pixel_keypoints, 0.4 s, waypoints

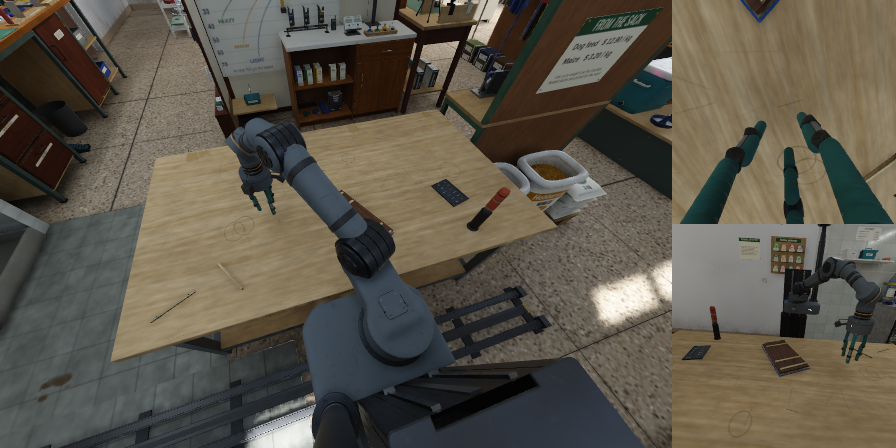R -274 -72 907, 0 56 83, 68 61 -41, 56. Base. Camera 801, 0 -56 -83

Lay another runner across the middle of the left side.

R425441500427464500437480499 B500515500
